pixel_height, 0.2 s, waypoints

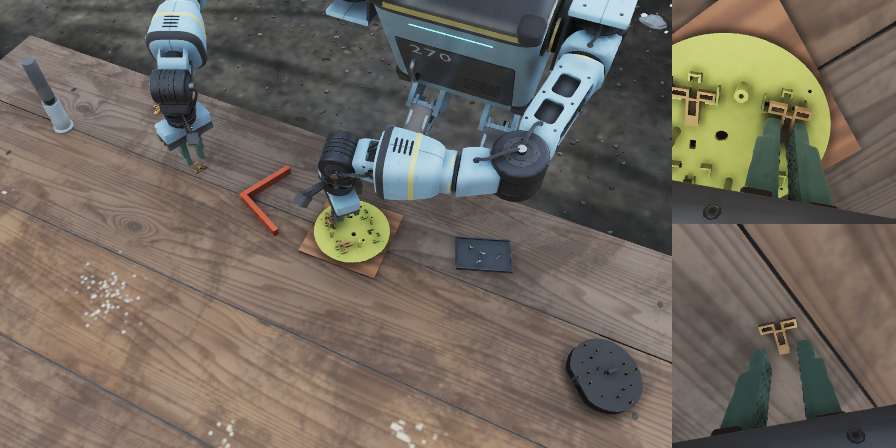R -353 1036 933, 0 100 -1, -77 0 -64, 22. L -23 1028 756, -5 99 11, -35 -12 93, 8. Base. Camera 1068, -2 82 58, 100 3 0

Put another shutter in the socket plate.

R194155031501500500500 L337213038500500500492 B500500500
